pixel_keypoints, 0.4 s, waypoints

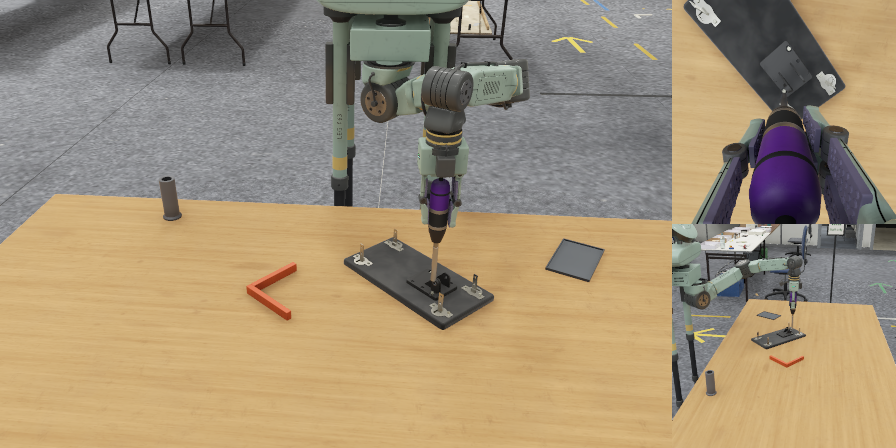R 195 -19 1193, 2 86 51, 100 -2 -1, 36. Base. Camera 788, -1 -87 -50

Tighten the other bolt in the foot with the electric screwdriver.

R604409506589495505610494505
